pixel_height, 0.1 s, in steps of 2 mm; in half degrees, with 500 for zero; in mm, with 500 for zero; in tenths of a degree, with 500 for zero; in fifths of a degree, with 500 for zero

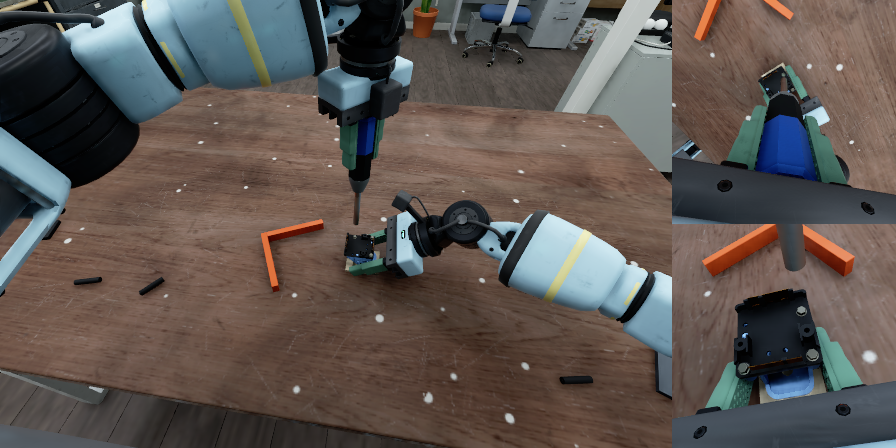R 43 481 345, -81 57 11, 14 0 99, 52. L 35 259 368, 0 100 0, 79 0 62, 33. Base. Head 8 48. Camera 1257, 0 74 67, 100 0 0

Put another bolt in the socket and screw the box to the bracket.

R357256388500500500518 L359153500500500500467 B500500500
